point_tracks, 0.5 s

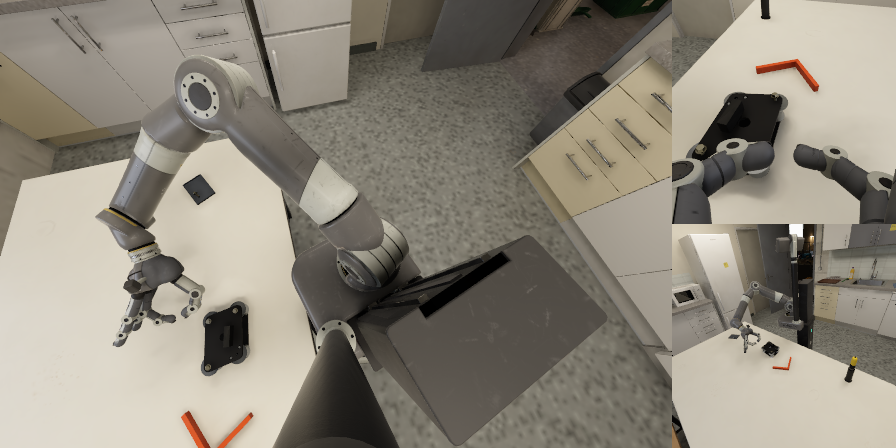R -408 246 586, 31 93 20, -93 33 -13, 17, tips 0 -21 158, 30 123 159, 0 19 160, -30 125 157. Base. Head -30 68. Camera 757, 0 -37 -93
0: (157.5, 276.7, 0.562)
1: (186.1, 314.4, 0.588)
2: (171.6, 319.9, 0.584)
3: (0.000, -0.021, 0.158)
4: (0.030, 0.123, 0.159)
5: (0.000, 0.019, 0.160)
6: (-0.030, 0.125, 0.157)
base: (0.000, 0.000, 0.000)
head: (-0.524, 1.188)

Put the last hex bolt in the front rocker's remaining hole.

0: (167.1, 242.6, 0.583)
1: (178.5, 281.9, 0.626)
2: (166.2, 278.9, 0.629)
3: (0.000, -0.022, 0.158)
4: (0.030, 0.126, 0.156)
6: (-0.030, 0.124, 0.157)
